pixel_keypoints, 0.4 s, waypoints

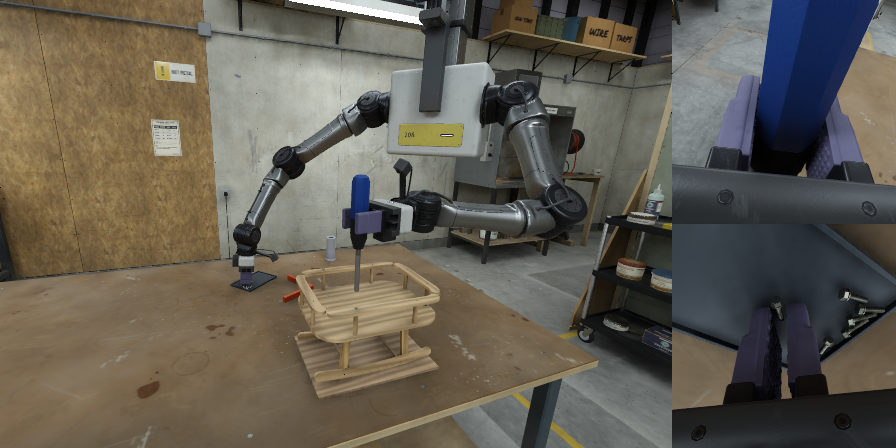R -333 206 1167, -9 97 24, 26 25 -93, 9. L 35 -6 587, -85 12 -52, -53 -23 81, 32. Base. Camera 519, 3 -97 -25

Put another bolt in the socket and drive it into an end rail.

R411536500410580496410583505 L565483499512489492524496507 B500500500
